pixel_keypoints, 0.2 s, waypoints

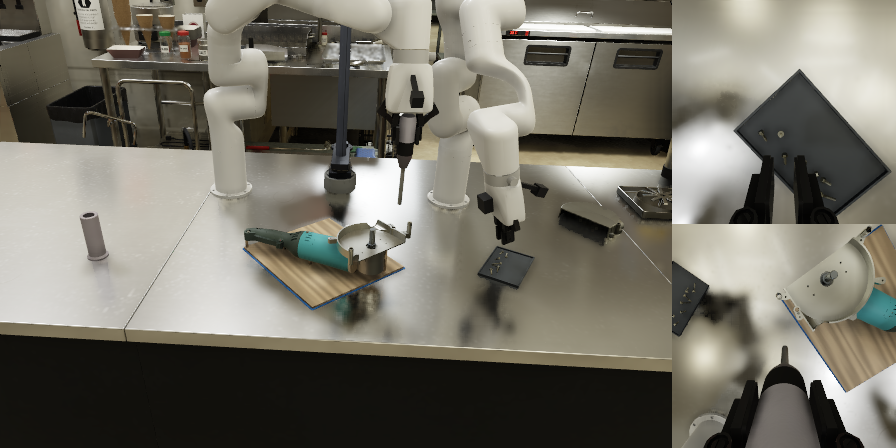R 158 -203 1147, -1 95 32, -100 0 -5, 38. L 402 19 1217, 23 81 55, 26 49 -83, 15. Camera 674, 3 -88 -48

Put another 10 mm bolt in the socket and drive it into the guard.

R572280500574363499564363500 L662454506670522506661511505
